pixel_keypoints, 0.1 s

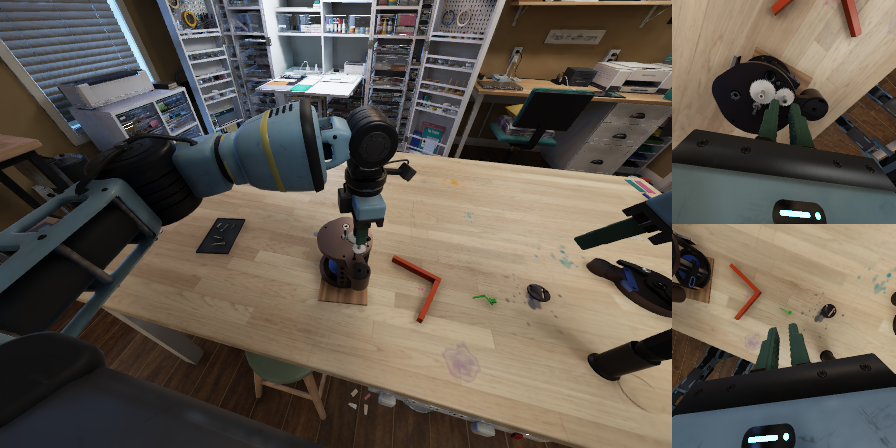R 386 22 336, -13 43 89, 94 -24 25, 15. L 50 23 472, 1 72 69, 14 68 -72, 15. Base. Head 15 44. Camera 519, 0 -72 -69

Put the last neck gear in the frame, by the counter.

R876456498 L529428460525513466522495468 B500500500
